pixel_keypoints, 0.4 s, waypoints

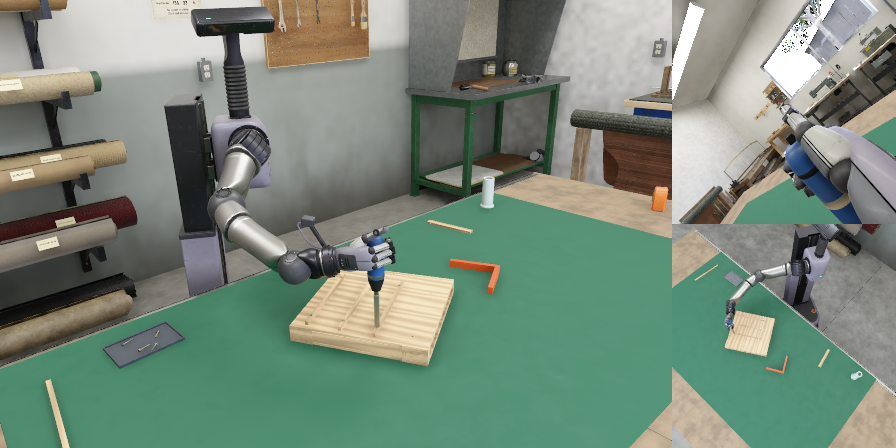R 109 30 1058, 81 -38 44, 54 21 -81, 0, tips 58 79 66, 18 42 78, 4 36 74, -10 39 74. Base. Camera 654, -4 -93 -37

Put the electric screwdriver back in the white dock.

R504554498550516498556519498t496501500i500498496m500500495r500499497 B500500500
